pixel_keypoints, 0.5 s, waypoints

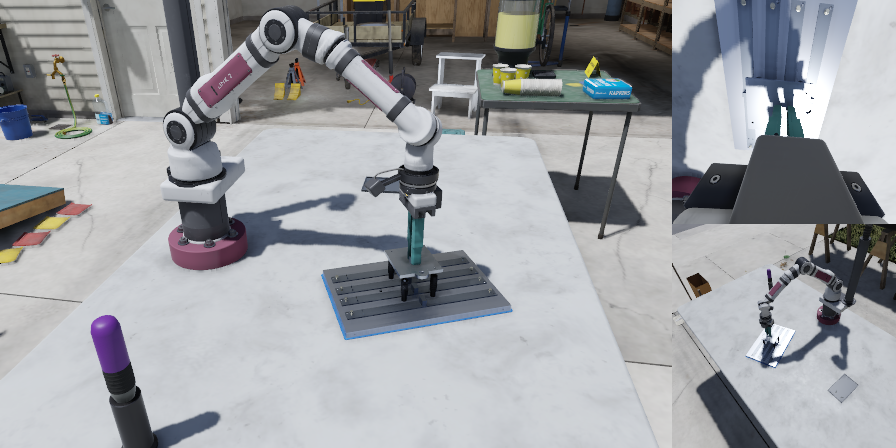R 145 58 973, 3 89 46, 22 45 -87, 7. Camera 1355, -3 -89 -46

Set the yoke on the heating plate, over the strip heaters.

R578463503574546500578554506
